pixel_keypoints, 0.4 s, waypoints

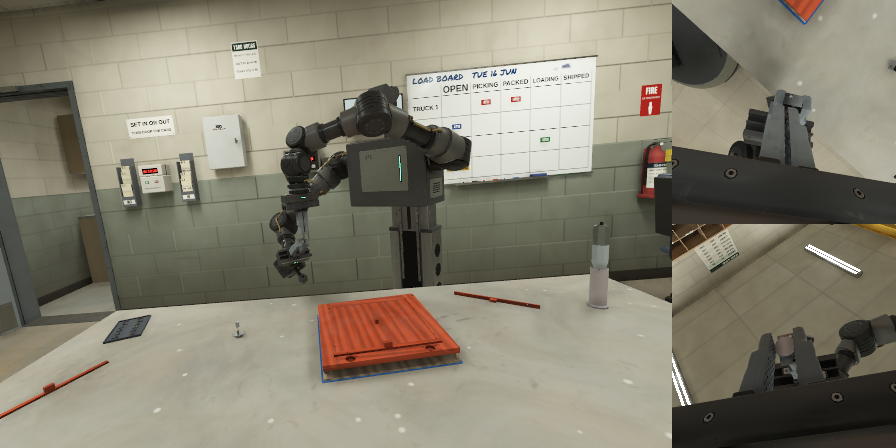R -111 66 1014, 37 -45 -81, 86 -16 48, 20. L -105 21 1009, 9 98 18, -86 17 -49, 2. Base. Camera 428, -9 -98 -16

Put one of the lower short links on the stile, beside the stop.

R455549501457532498472527505 L463453500465508502469507498 B500500500
